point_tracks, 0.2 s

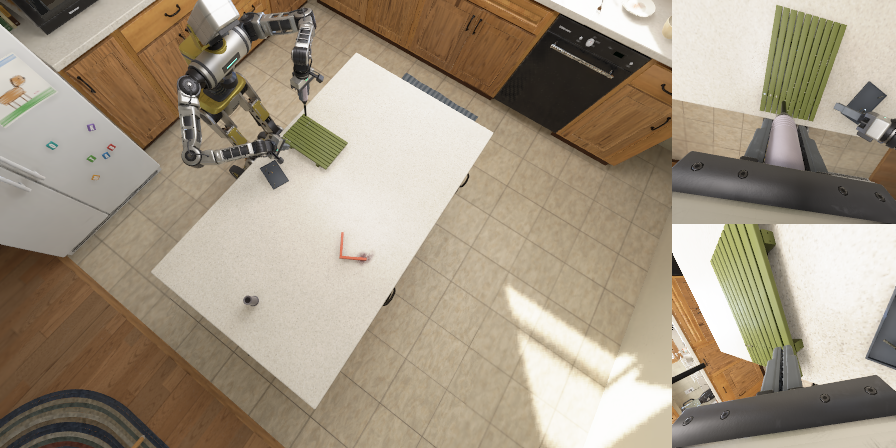R -256 -401 1452, 44 -26 86, -50 72 47, 2. L -148 -599 1301, -4 30 95, -59 76 -26, 34. Base. Camera 1364, 4 -30 -95
0: (270.9, 146.3, 1.349)
1: (286.6, 144.0, 1.447)
2: (284.8, 147.5, 1.457)
10: (301.2, 73.1, 1.187)
11: (299.5, 97.8, 1.294)
12: (306.7, 90.4, 1.308)
base: (0.000, 0.000, 0.000)

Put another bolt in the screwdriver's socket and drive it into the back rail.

0: (272.7, 144.2, 1.365)
1: (289.7, 139.6, 1.451)
2: (287.6, 141.9, 1.464)
10: (301.2, 73.0, 1.186)
11: (300.2, 97.0, 1.295)
12: (306.1, 91.0, 1.306)
